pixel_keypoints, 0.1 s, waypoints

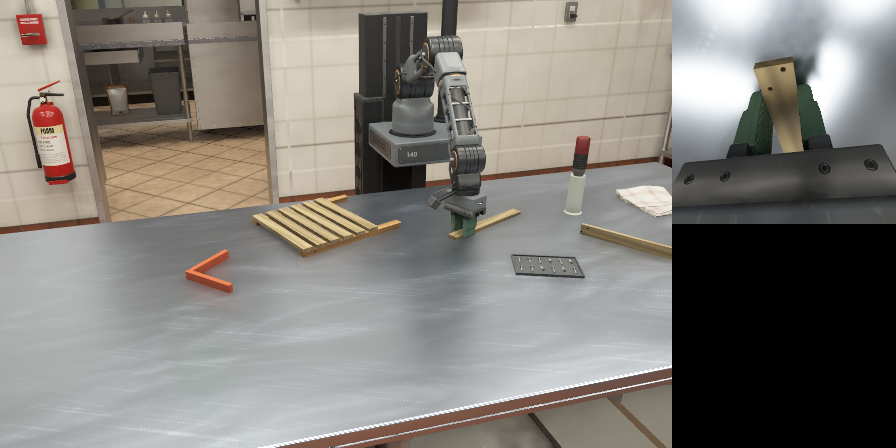R 330 14 1524, 2 92 38, -62 -29 73, 26. Base. Camera 638, -2 -92 -40

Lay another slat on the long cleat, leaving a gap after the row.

R628441500628509506622505494 B501500500
